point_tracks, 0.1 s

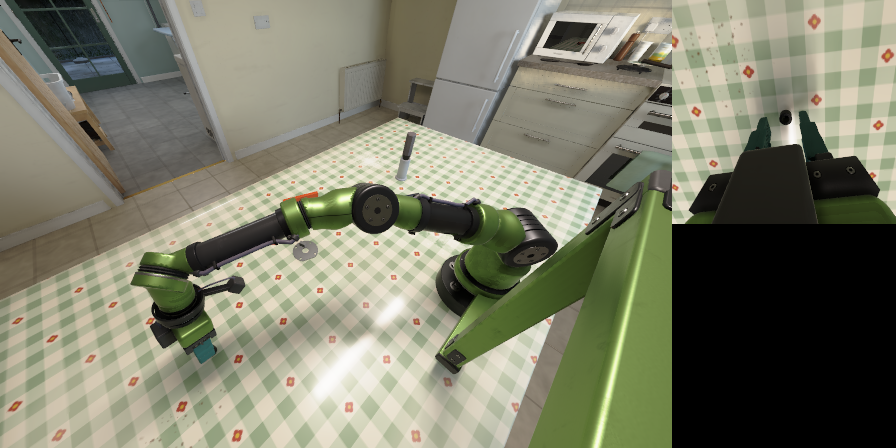R -271 240 447, -14 79 60, -74 -49 46, 42. Camera 547, 0 -69 -73
0: (182.7, 310.3, 0.374)
1: (206.3, 355.3, 0.432)
2: (191.9, 332.3, 0.461)

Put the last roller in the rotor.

0: (184.2, 311.2, 0.378)
1: (207.3, 355.8, 0.435)
2: (192.9, 333.0, 0.464)
